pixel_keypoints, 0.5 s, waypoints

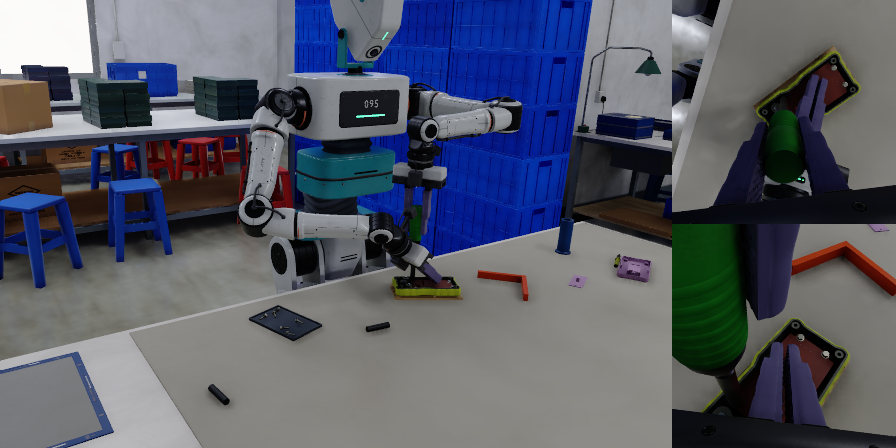R 264 142 1547, 60 51 61, 56 26 -78, 4. L 208 11 1512, -2 95 31, 90 15 -40, 32. Base. Camera 1401, 3 -95 -31

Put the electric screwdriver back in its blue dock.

R574547500592576503600583498 L583426498584494503577493494 B500500500
